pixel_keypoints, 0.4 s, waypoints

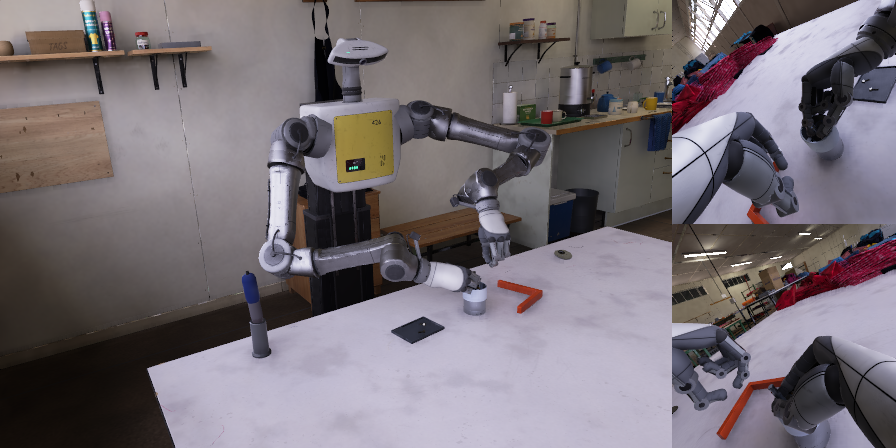R 370 152 1404, 68 26 68, 68 13 -73, 0, tips 17 43 132, 18 61 135, 7 49 68, -11 46 60. L 433 112 1451, 7 95 30, -13 -29 95, 2, tips 17 -37 123, 19 -64 124, 6 -47 80, -11 -43 71. Base. Camera 1427, -7 -95 -29

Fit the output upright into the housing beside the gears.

R611575497631582498638584498t505512496i502486495m500500501r500500500 L653497500652557497653559503t500500500i500500500m500500500r500500499 B500500500
